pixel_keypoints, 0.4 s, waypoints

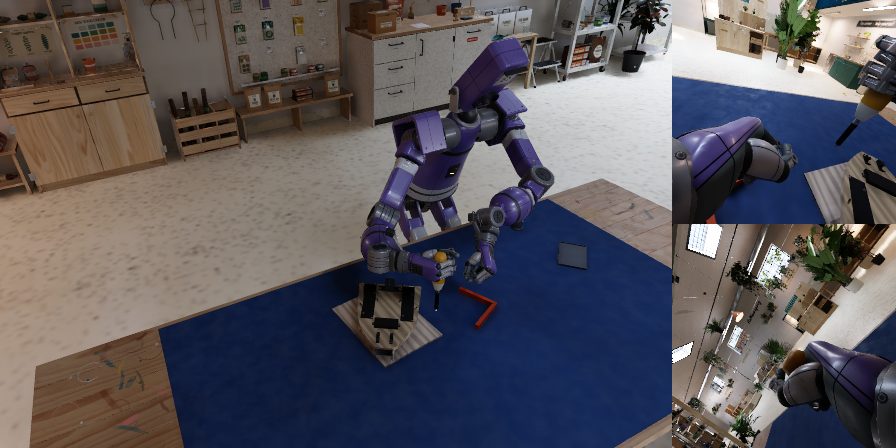R 337 91 1312, 96 -23 17, 26 48 -84, 0, tips 36 63 103, 20 35 70, 5 34 69, -9 32 63. L 396 178 1469, -66 73 19, -45 -58 68, 0, tips 35 -65 102, 21 -42 64, 5 -40 64, -10 -38 58. Base. Camera 1104, -5 -84 -54

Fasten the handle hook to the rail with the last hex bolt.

R581563500619545500623551500t499503499i501508486m500510491r500509489 L655543500625582500629588500t500499500i500500501m500500500r500500501 B500439501
